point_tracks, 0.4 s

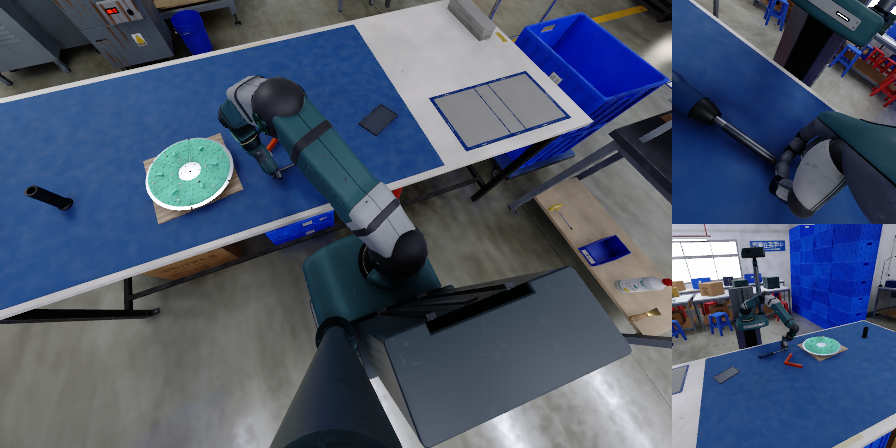R -217 -196 843, 12 14 98, 44 88 -18, 0, tips 19 41 106, 19 53 108, 6 45 62. Base. Camera 715, 0 -36 -93
0: (263.5, 157.3, 0.725)
1: (276.2, 168.7, 0.845)
2: (278.3, 173.1, 0.841)
3: (0.019, 0.041, 0.106)
4: (0.019, 0.053, 0.108)
5: (0.006, 0.045, 0.062)
base: (0.000, 0.000, 0.000)

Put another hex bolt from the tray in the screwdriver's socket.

0: (265.6, 158.5, 0.723)
1: (276.4, 167.9, 0.844)
2: (278.5, 172.6, 0.842)
3: (0.020, 0.049, 0.100)
4: (0.020, 0.048, 0.105)
5: (0.007, 0.044, 0.063)
